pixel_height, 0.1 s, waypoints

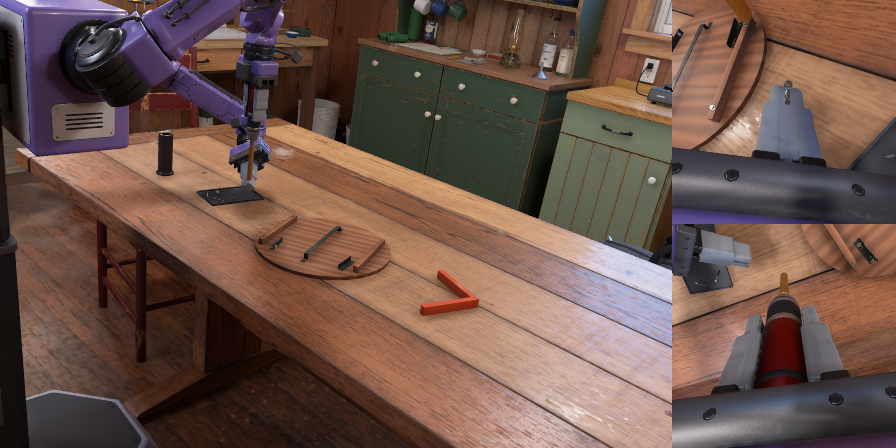R -140 373 1486, 0 100 0, 59 0 -81, 31. L -149 568 1557, 10 49 -87, -82 54 21, 2. Base. Camera 639, 5 38 92, 99 -12 0

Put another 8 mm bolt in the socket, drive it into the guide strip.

R253112267500500500469 L249185072475471555501 B500500500
